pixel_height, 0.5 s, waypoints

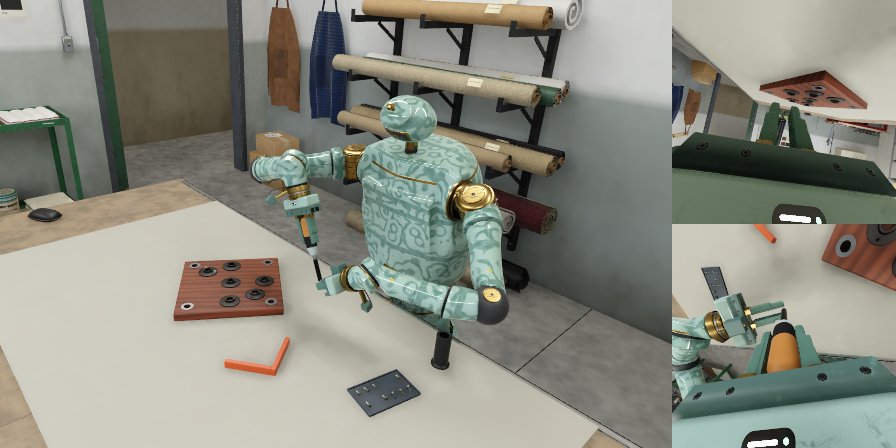R -48 631 1270, 27 91 -31, -60 41 68, 31. L -6 748 1222, -55 53 64, -75 0 -66, 15. Base. Camera 863, 2 42 91, 100 -4 0

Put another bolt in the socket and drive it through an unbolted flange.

R302229253500501500469 L324286114498501499500 B500500500
